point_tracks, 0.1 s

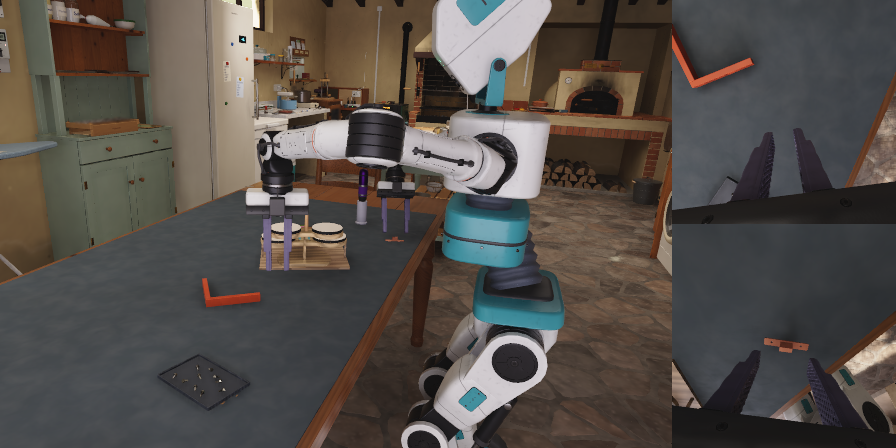R 207 19 1701, -3 98 -19, 100 3 3, 64. L -128 87 1076, -3 96 29, 99 0 11, 27. Base. Camera 1311, 4 -96 -29
0: (394.6, 194.9, 1.724)
1: (382.5, 228.0, 1.700)
2: (406.4, 228.8, 1.702)
10: (276.6, 210.2, 1.040)
11: (287.4, 262.7, 1.078)
12: (266.0, 262.8, 1.073)
base: (0.000, 0.000, 0.000)

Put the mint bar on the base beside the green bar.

0: (394.4, 197.4, 1.728)
1: (387.2, 230.5, 1.703)
2: (401.4, 231.0, 1.704)
10: (276.6, 210.3, 1.040)
11: (287.2, 262.8, 1.078)
12: (265.9, 262.9, 1.073)
